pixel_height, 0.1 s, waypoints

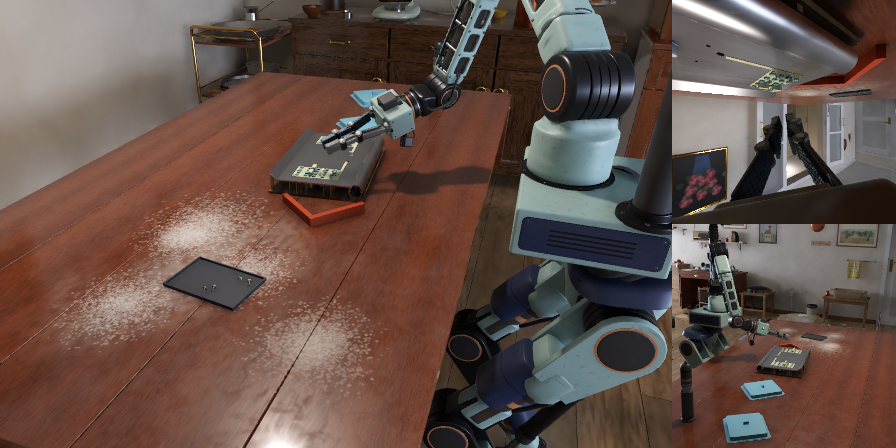R -9 443 1151, -89 33 -32, 41 25 -88, 10. Base. Camera 554, 0 49 87, 100 0 0

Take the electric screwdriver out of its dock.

R334135129514486500540 B500500500
